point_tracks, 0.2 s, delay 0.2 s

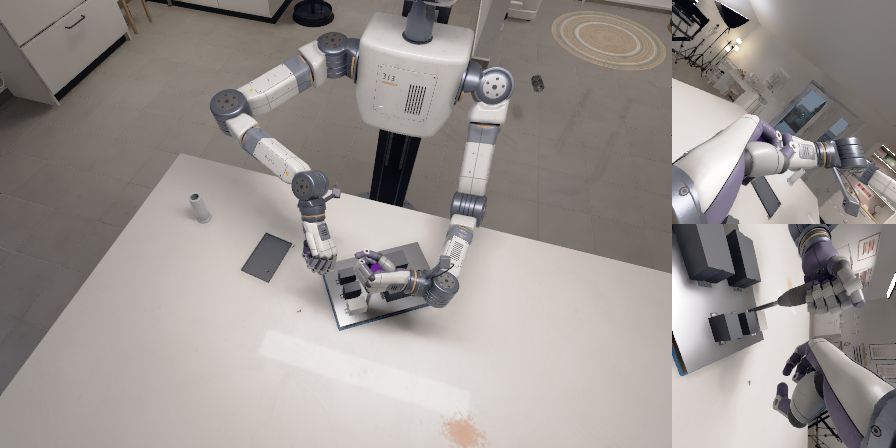R -63 116 985, -42 75 51, 68 63 -38, 4, tips 18 34 106, 18 61 108, 7 44 74, -10 40 66, -21 39 59. L 49 69 912, -68 -63 36, 70 -43 57, 0, tips 36 -65 102, 20 -36 70, 5 -34 71, -9 -29 69, -21 -27 68. Base. Camera 1784, 2 -56 -83
0: (329.8, 233.4, 0.924)
1: (308.0, 264.4, 0.990)
2: (314.0, 270.5, 0.981)
3: (0.018, 0.034, 0.106)
4: (0.018, 0.061, 0.108)
5: (0.007, 0.044, 0.074)
6: (-0.010, 0.040, 0.066)
7: (-0.021, 0.039, 0.059)
10: (391.9, 286.2, 0.868)
11: (357.9, 249.8, 0.918)
12: (352.4, 253.7, 0.906)
13: (0.036, -0.065, 0.102)
14: (0.020, -0.036, 0.070)
15: (0.005, -0.034, 0.071)
16: (-0.009, -0.029, 0.069)
17: (-0.021, -0.027, 0.068)
base: (0.000, 0.000, 0.000)

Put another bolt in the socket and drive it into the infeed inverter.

0: (330.0, 232.9, 0.924)
1: (308.2, 264.0, 0.990)
2: (314.0, 270.0, 0.981)
3: (0.018, 0.033, 0.107)
10: (397.0, 277.0, 0.834)
11: (361.4, 239.7, 0.883)
12: (355.7, 243.6, 0.872)
13: (0.034, -0.069, 0.099)
14: (0.022, -0.043, 0.055)
15: (0.005, -0.042, 0.056)
16: (-0.010, -0.042, 0.049)
17: (-0.023, -0.040, 0.046)
